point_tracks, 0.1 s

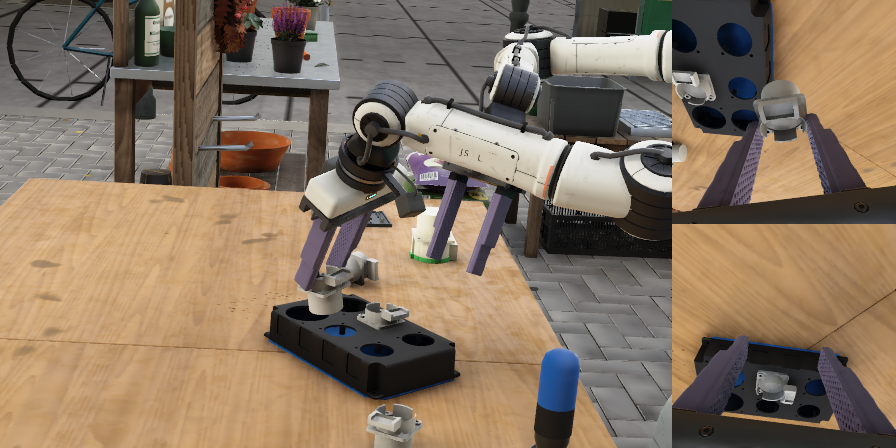R 173 50 1622, -33 94 4, 62 24 -75, 73. L -19 58 1416, -29 70 65, -69 32 -65, 46. Base. Camera 1363, 6 -96 -27
0: (482.1, 179.1, 1.618)
1: (432.7, 249.2, 1.657)
2: (477.5, 266.2, 1.587)
10: (348.4, 201.3, 1.338)
11: (301.7, 278.2, 1.394)
12: (338.1, 260.3, 1.437)
base: (0.000, 0.000, 0.000)

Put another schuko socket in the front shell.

0: (482.2, 179.7, 1.618)
1: (432.9, 249.8, 1.657)
2: (477.7, 266.8, 1.587)
10: (357.0, 211.5, 1.382)
11: (313.5, 280.5, 1.448)
12: (345.7, 267.0, 1.481)
